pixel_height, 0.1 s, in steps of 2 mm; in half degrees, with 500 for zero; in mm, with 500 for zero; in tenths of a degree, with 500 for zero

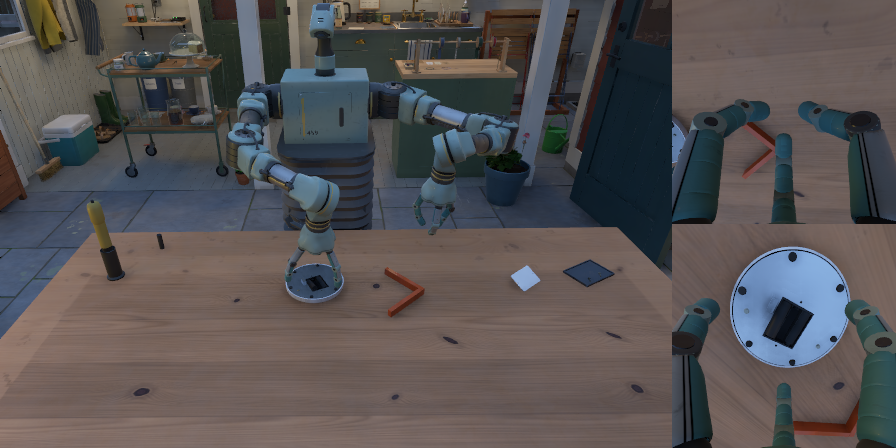R -63 711 969, -8 98 17, 91 0 42, 128, tips 0 -74 149, 62 36 150, -62 36 150. L 252 648 1081, -7 99 13, 91 1 42, 33, tips 0 24 147, 21 -12 147, -21 -13 147. Base. Camera 1545, -1 51 86, 100 1 0

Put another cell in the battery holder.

R314269416496509500430t500528502i463478500m537479500 L430224449500500500501t500500500i500500500m500500500 B500500500
